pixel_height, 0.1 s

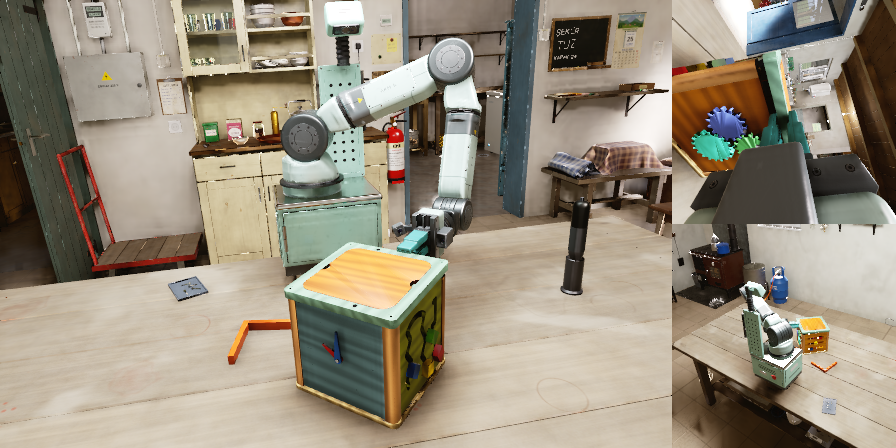R 110 337 781, -57 6 -82, -3 -100 -5, 14. Camera 536, -2 33 95, 100 6 0

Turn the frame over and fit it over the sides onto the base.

R406255196498500501486
